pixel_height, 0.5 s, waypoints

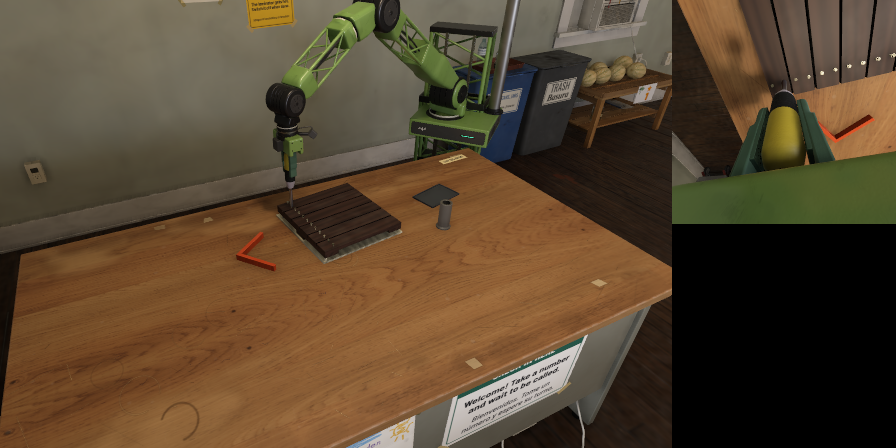R -154 707 1341, -1 100 1, 54 1 -84, 33. Base. Camera 876, 0 56 83, 100 1 0

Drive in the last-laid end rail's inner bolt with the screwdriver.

R289174164499500499467
